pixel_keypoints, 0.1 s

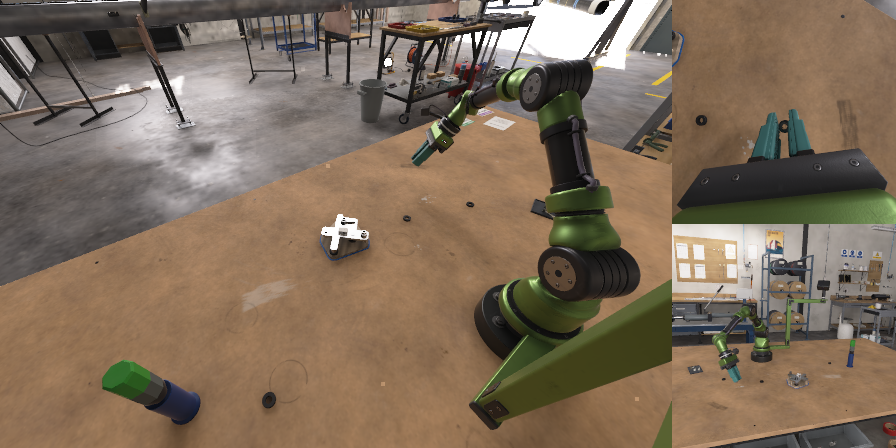R 276 -219 863, -50 58 64, 9 -70 70, 16. Camera 550, 0 -71 -70

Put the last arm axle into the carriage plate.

R599357465573407463571401456
